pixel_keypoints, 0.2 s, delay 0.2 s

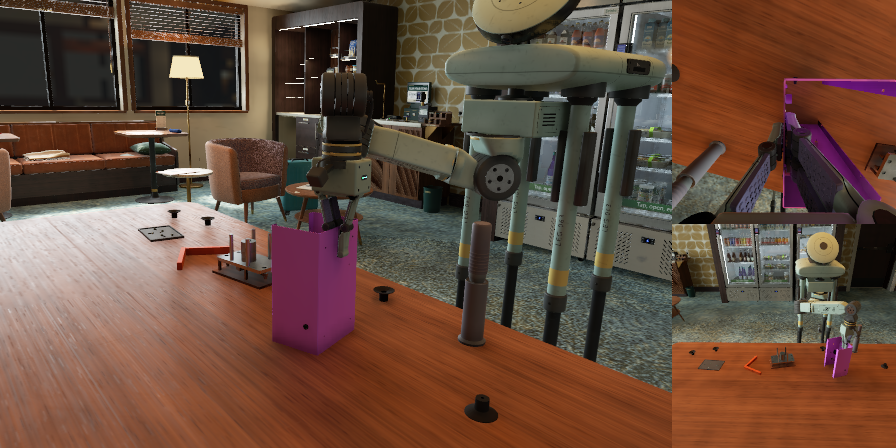R 6 38 882, -2 97 24, -85 -14 50, 1. Base. Camera 419, 2 -97 -24

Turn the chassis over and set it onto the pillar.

R504422499507530500498528498 B500500500
